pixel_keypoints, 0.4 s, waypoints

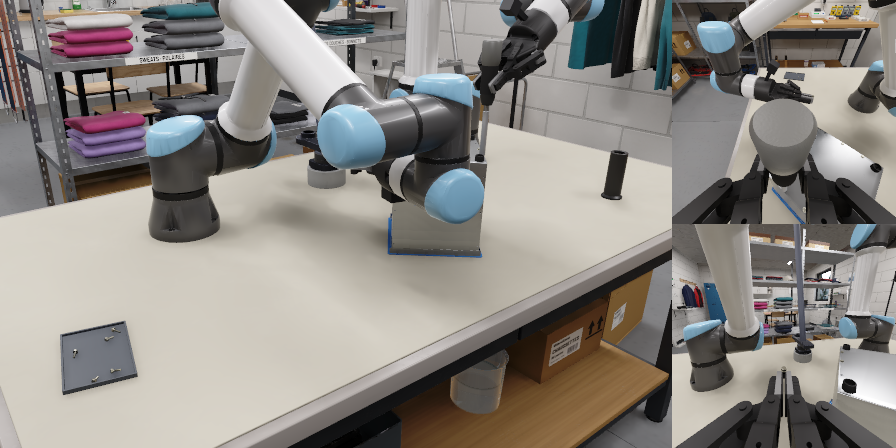R 58 -121 1052, -37 -31 88, 93 -14 34, 2. L 280 -261 1087, -66 72 -23, -59 -31 74, 29. Camera 521, 0 -92 -39

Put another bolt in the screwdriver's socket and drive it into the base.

R563420503527396504536394502 L692221500645283497661288504
